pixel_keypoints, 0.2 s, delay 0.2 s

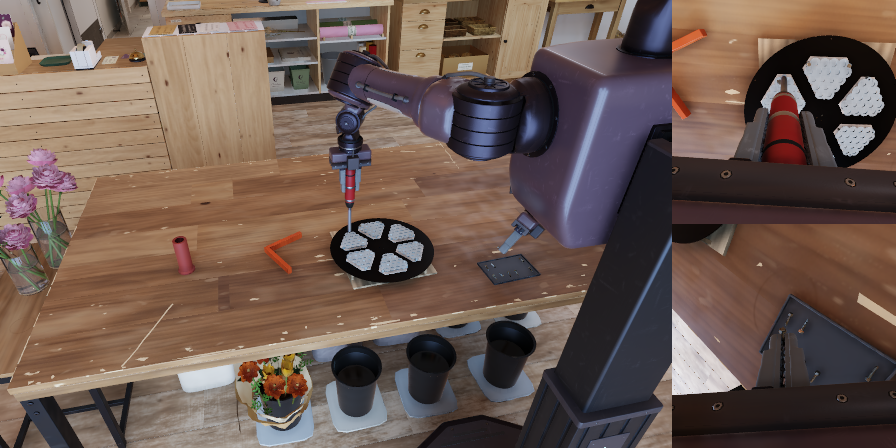R 475 69 1303, -52 75 40, 55 -6 83, 2. L 40 -108 1338, 1 82 57, 98 -12 16, 29. Base. Camera 1644, -1 -82 -58

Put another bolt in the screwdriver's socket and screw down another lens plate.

R689485518653524504653522500 L513389501516444500509445503
